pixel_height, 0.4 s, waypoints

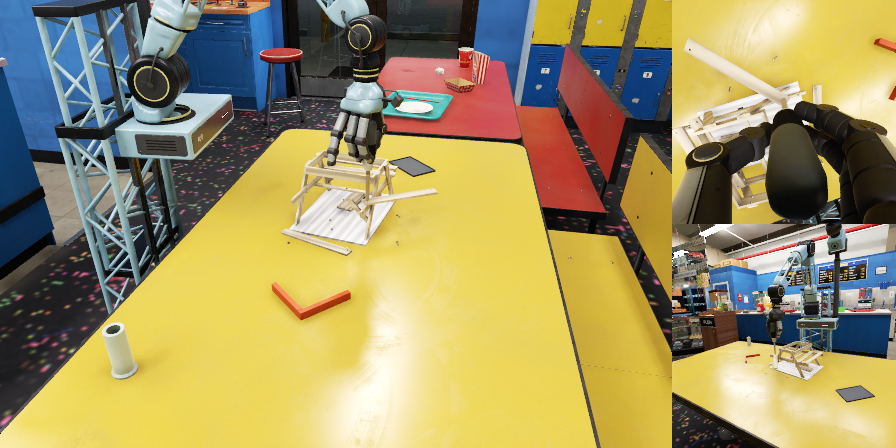R 71 485 1228, 1 100 -6, -67 -4 -74, 24, tips 0 -21 175, 30 20 177, 0 26 178, -30 95 176. Base. Camera 729, 0 49 87, 100 1 0

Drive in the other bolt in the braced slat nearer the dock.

R365150246500500500485t500524490i500481492m500479492 B500500500
